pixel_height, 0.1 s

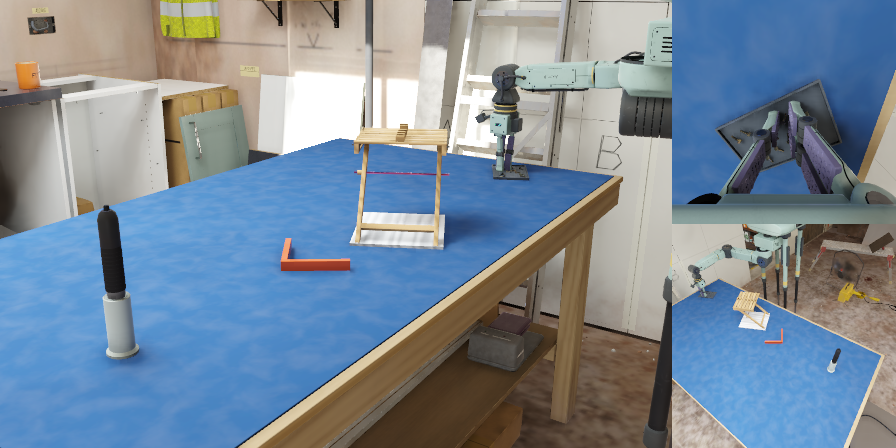R 464 509 2043, 0 100 0, 59 0 81, 11. Base. Camera 529, 0 32 95, 100 1 0

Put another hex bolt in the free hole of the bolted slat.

R501164019500500500489 B500500500
